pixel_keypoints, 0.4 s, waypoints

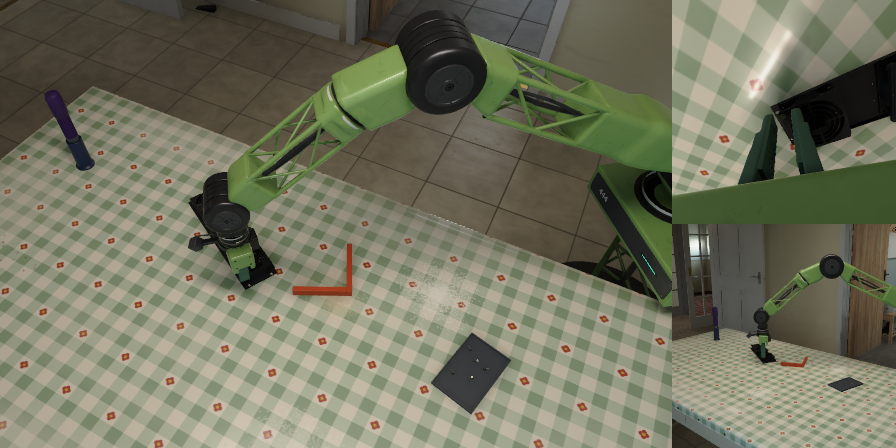R -207 112 1258, 0 63 78, -38 -72 58, 20. Base. Camera 1084, 0 -63 -78

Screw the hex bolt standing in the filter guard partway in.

R399524497410583498404562497
